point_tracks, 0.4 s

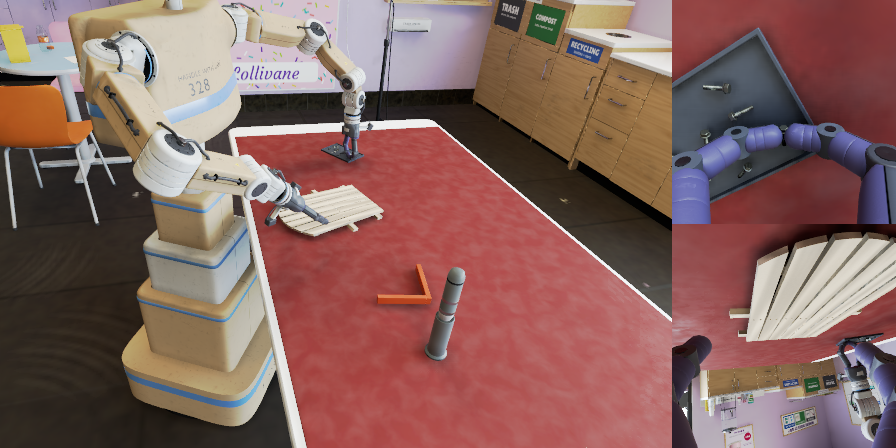R -77 -44 1228, 37 20 90, -72 -56 42, 110, tips 0 -64 146, 0 63 147. L 53 -257 1745, -5 85 52, 35 50 -79, 1, tips 0 9 130, 0 -9 131. Base. Camera 758, 6 -83 -56
0: (286.5, 196.0, 1.120)
1: (323.7, 220.3, 1.201)
2: (291.2, 194.6, 1.256)
3: (0.000, -0.064, 0.146)
4: (0.000, 0.063, 0.147)
10: (350.5, 127.8, 1.683)
11: (349.5, 158.4, 1.737)
12: (347.5, 156.3, 1.754)
13: (0.000, 0.009, 0.130)
14: (0.000, -0.009, 0.131)
base: (0.000, 0.000, 0.000)

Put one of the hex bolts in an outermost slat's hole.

0: (286.5, 195.9, 1.120)
1: (323.7, 220.2, 1.201)
2: (291.2, 194.5, 1.256)
10: (350.2, 123.8, 1.680)
11: (349.3, 154.5, 1.734)
12: (347.4, 152.6, 1.750)
13: (0.000, 0.005, 0.128)
14: (0.000, -0.002, 0.127)
